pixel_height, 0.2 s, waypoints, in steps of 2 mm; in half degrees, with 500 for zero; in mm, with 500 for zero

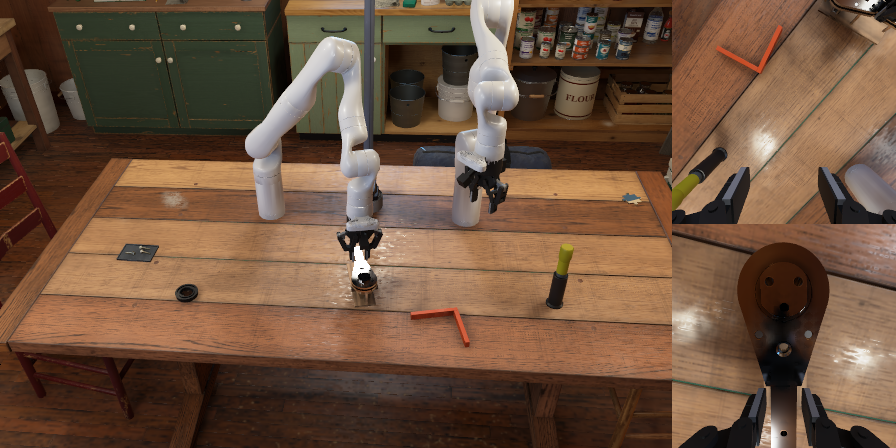R 22 1210 1452, -2 100 -1, -99 -2 -11, 33. L 359 1008 1414, 0 100 0, -56 0 83, 62. Camera 2060, -2 60 80, 100 4 0

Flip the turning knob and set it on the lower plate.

R359251426500500500500 L482200526
